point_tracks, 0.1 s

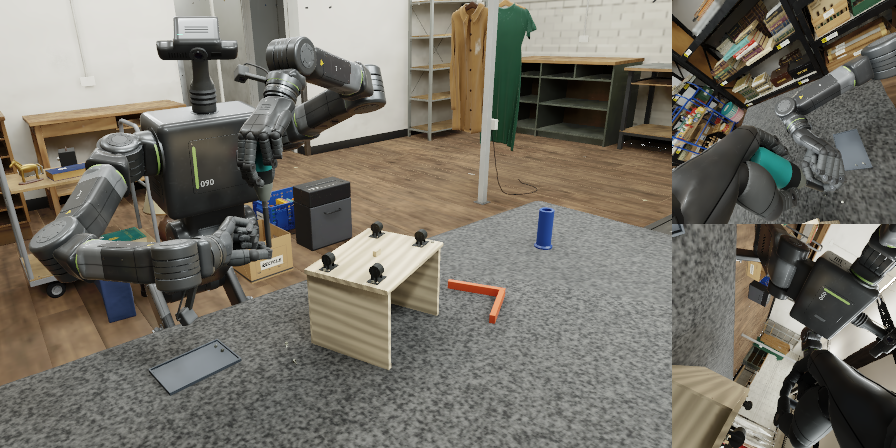R -121 46 981, 88 1 47, -44 -32 84, 0, tips 17 39 107, 19 51 108, 6 45 63, -10 43 56, -22 42 51. L -132 -85 925, 4 93 35, 44 -34 83, 29, tips 15 -23 124, 24 -68 126, 6 -67 125, -10 -43 56, -22 -41 51. Base. Camera 600, -4 -93 -35
0: (207.5, 247.9, 0.925)
1: (272.7, 249.3, 0.973)
2: (269.2, 245.5, 0.990)
3: (0.017, 0.039, 0.107)
4: (0.019, 0.051, 0.108)
5: (0.006, 0.045, 0.063)
6: (-0.010, 0.043, 0.056)
7: (-0.022, 0.042, 0.051)
10: (254.4, 107.1, 0.882)
11: (268.7, 171.9, 0.945)
12: (253.1, 179.0, 0.904)
13: (0.015, -0.023, 0.124)
14: (0.024, -0.068, 0.126)
15: (0.006, -0.067, 0.125)
16: (-0.010, -0.043, 0.056)
17: (-0.022, -0.041, 0.051)
base: (0.000, 0.000, 0.000)

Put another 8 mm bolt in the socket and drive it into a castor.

0: (207.3, 247.8, 0.925)
1: (272.5, 249.2, 0.973)
2: (269.0, 245.4, 0.990)
3: (0.018, 0.054, 0.097)
4: (0.023, 0.037, 0.098)
7: (-0.021, 0.042, 0.051)
10: (254.5, 106.5, 0.882)
11: (267.2, 172.4, 0.938)
12: (254.9, 177.2, 0.911)
13: (0.018, -0.049, 0.116)
14: (0.022, -0.054, 0.122)
15: (0.006, -0.055, 0.121)
16: (-0.011, -0.043, 0.056)
17: (-0.021, -0.041, 0.051)
